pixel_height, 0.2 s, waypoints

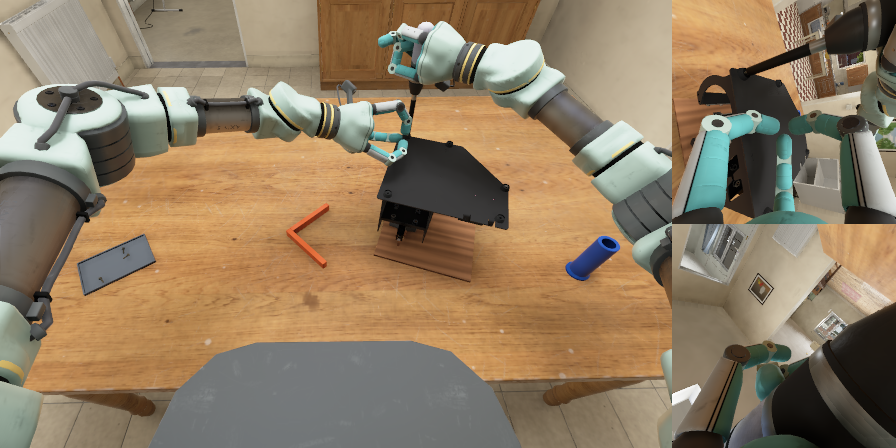R 82 235 622, -83 1 56, -55 14 -82, 2, tips 0 0 136, -5 -3 83, 13 -16 80. L 134 371 519, 92 34 18, 30 -93 21, 13, tips 0 15 132, 12 -7 132, -12 -7 133. Base. Camera 616, 0 77 63, 100 0 0

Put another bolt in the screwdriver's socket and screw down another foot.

R381040382500500500502t500500500i514521440m465518440 L404137246500500500501t500500500i500500500m500500499 B500500500
